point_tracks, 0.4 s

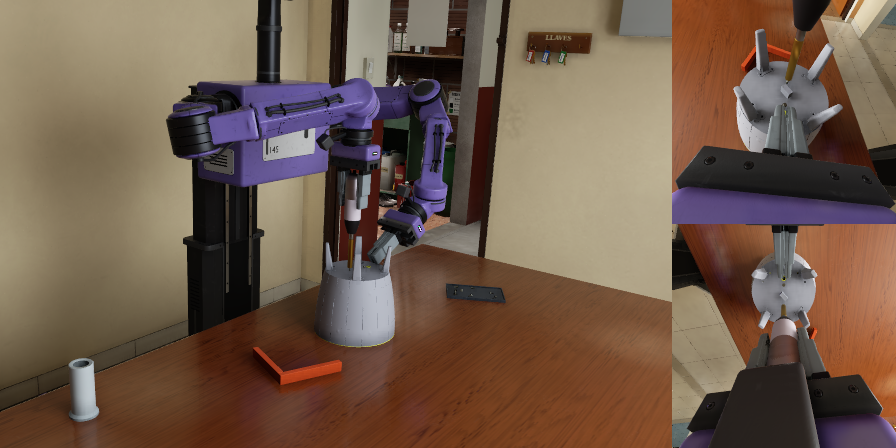R 36 -48 1432, -4 97 25, 80 19 -57, 35. L 88 71 1517, -63 67 -39, -67 -22 71, 2. Base. Camera 619, 4 -97 -26
0: (354.9, 143.7, 1.402)
1: (341.5, 198.1, 1.448)
2: (362.8, 202.5, 1.416)
10: (406.2, 219.1, 1.563)
11: (371.0, 253.6, 1.524)
12: (378.0, 256.1, 1.509)
base: (0.000, 0.000, 0.000)

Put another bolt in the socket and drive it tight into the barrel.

0: (354.7, 144.6, 1.402)
1: (343.2, 199.4, 1.445)
2: (360.7, 203.0, 1.419)
10: (406.1, 219.0, 1.564)
11: (370.3, 253.3, 1.526)
12: (378.5, 256.2, 1.508)
